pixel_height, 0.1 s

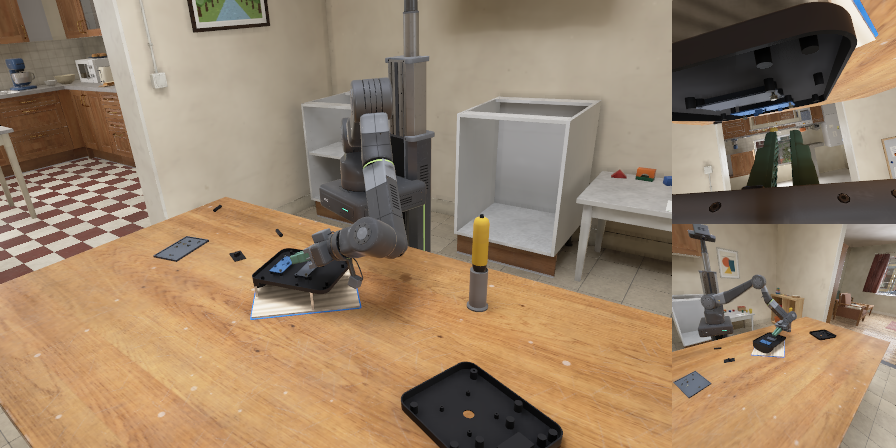R -132 520 1007, -79 40 47, -55 -10 -83, 11. Base. Camera 630, -3 40 92, 100 8 0

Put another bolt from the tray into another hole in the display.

R288250120488513498500 B500500500
